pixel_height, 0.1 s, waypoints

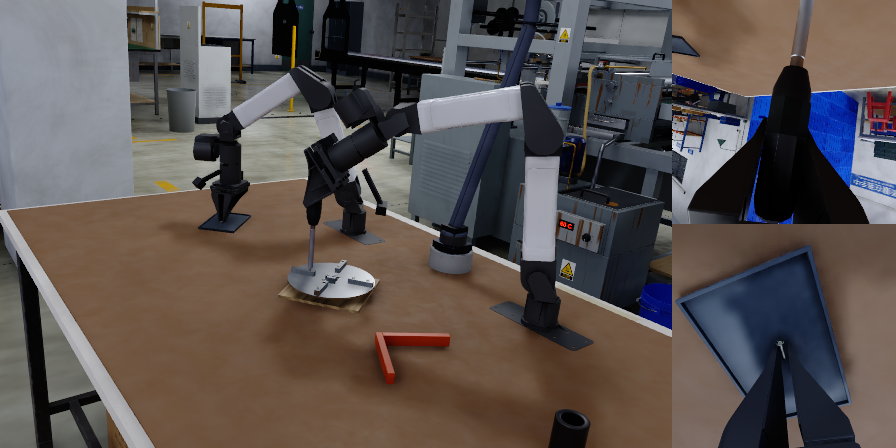R -272 516 1563, 0 100 1, -95 0 33, 9. L -29 347 1195, -78 60 19, -25 -1 -97, 29. Camera 531, 2 31 95, 100 -6 0

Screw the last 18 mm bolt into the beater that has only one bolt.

R221217015500499501501 L310200185500500499490
